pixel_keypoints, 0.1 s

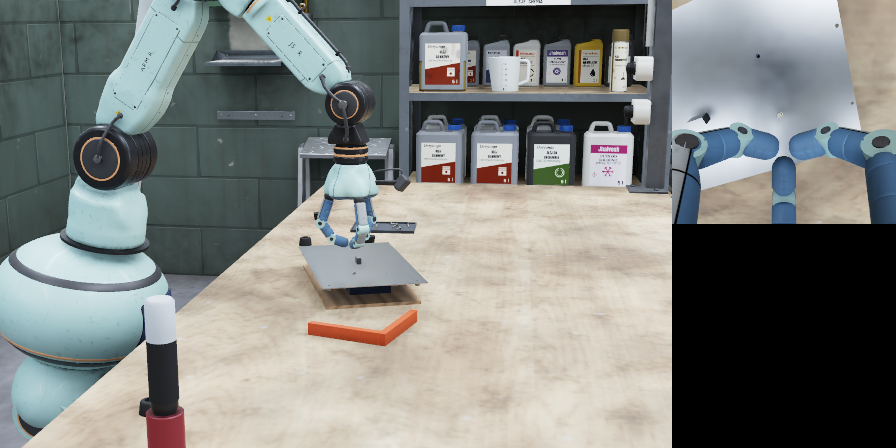R 27 40 1669, 1 98 20, -64 16 -75, 10, tips 0 -13 133, 11 7 132, -11 6 133. Base. Camera 1244, -1 -98 -21

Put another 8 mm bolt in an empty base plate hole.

R515431504522528505509533503t500497500i502501500m497502500 B500500500
